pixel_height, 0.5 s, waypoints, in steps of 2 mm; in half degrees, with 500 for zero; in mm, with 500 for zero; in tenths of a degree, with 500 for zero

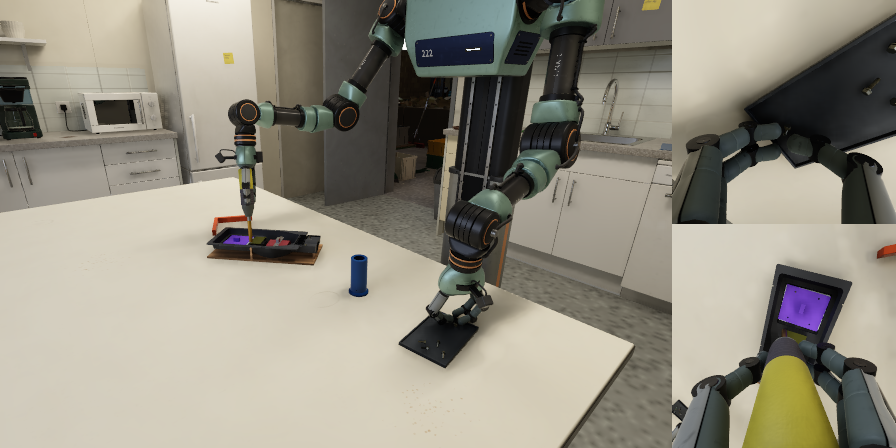R -250 299 1009, 1 98 -20, -16 20 97, 28, tips 0 -23 146, 12 23 146, -12 21 146. L 244 455 646, 3 98 19, -97 7 -22, 5, tips 0 12 129, 12 -11 131, -12 -10 131. Base. Camera 1221, 0 35 94, 100 0 0

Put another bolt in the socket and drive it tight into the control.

R248197458473501495485t500525489i500479492m500485495 L452322381500500500495t500495500i500505500m500505500 B500500500
